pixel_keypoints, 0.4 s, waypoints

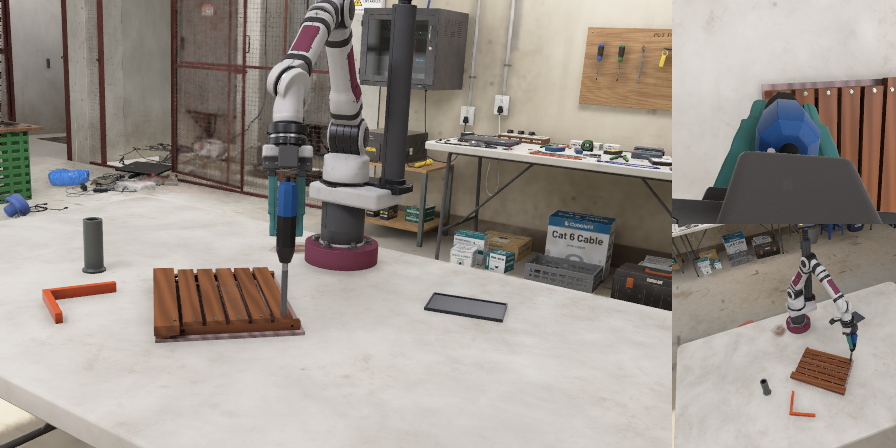R -83 9 1162, -2 100 -3, -99 -2 -12, 31. Camera 468, 5 -97 -24

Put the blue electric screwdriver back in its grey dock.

R450390498462498499437497498
